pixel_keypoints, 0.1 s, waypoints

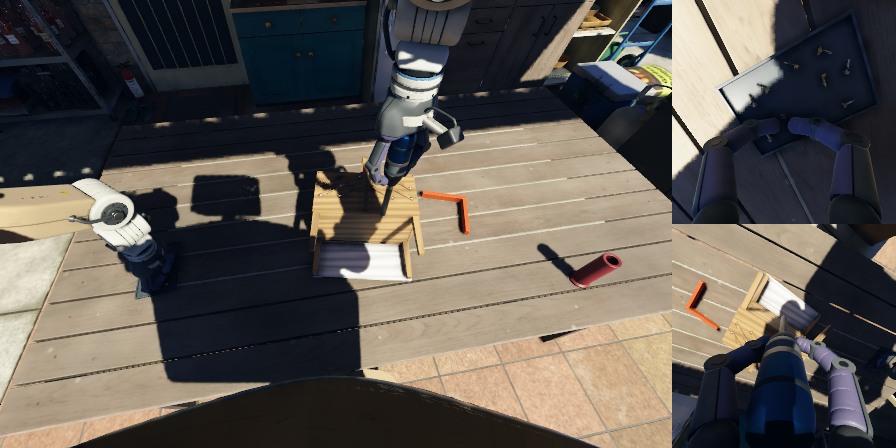R 96 -83 470, 0 57 82, -87 41 -29, 23, tips 0 -21 145, 0 18 145. L -444 135 727, -17 53 83, 19 -81 56, 8, tips 0 12 130, 0 -12 131. Base. Head 0 55. Camera 680, 0 -57 -82

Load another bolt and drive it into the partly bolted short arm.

R572327498563420494549429503t500521491i500470485 L313547503332572500328582506t500500500i500500500 B500500499 E498497
